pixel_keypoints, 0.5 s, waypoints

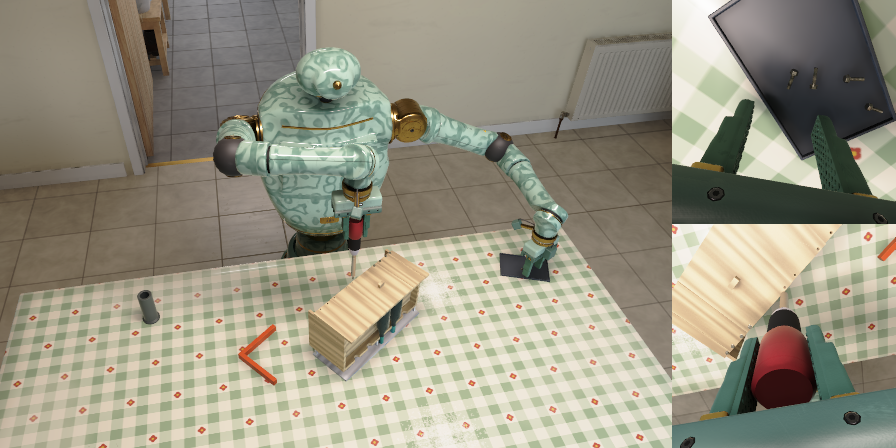R 47 20 1422, -1 75 66, -98 12 -15, 36. L 596 134 1777, -2 74 67, 79 -40 47, 47. Base. Camera 1318, 1 -74 -67

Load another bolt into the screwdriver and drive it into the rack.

R520456500522513499514514502 L704522500700558499688571501 B500500500
